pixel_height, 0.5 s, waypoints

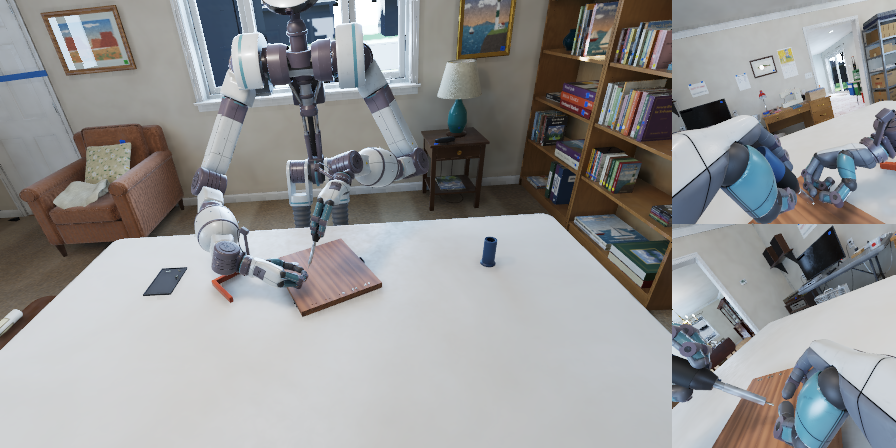R -162 703 952, 81 41 42, 45 3 -89, 0, tips 24 45 133, 27 71 136, 9 54 93. L -104 580 1006, -35 87 -35, 6 39 92, 21, tips 22 -36 153, 33 -80 154, 9 -76 154. Base. Camera 760, -4 49 87, 100 9 0

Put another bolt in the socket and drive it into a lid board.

R303275055496499509500t500498500i500501500m500500500 L323229192507502492485t505469489i497522492m500509496 B500500500
